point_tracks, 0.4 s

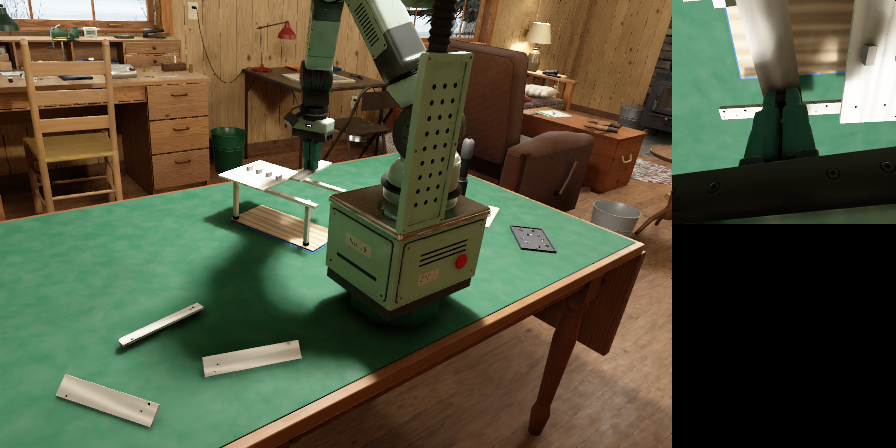R -64 -154 1353, -7 90 42, -90 -24 37, 7. Camera 1392, 8 -90 -42
0: (312.8, 117.5, 1.303)
1: (314.9, 164.5, 1.348)
2: (305.8, 162.4, 1.358)

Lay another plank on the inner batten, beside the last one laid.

0: (291.4, 126.6, 1.314)
1: (292.5, 172.8, 1.361)
2: (286.4, 170.9, 1.370)
